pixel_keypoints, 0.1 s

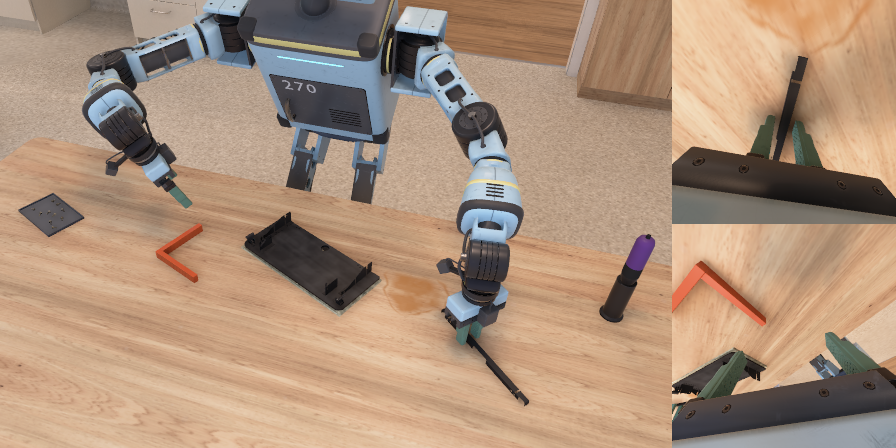R -371 -85 1370, 35 55 76, -47 -60 65, 110. L 267 223 1173, -1 76 65, 88 -31 37, 26. Base. Camera 942, 1 -76 -65

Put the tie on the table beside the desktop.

R312396500 L640605502640658502622670502 B500500500
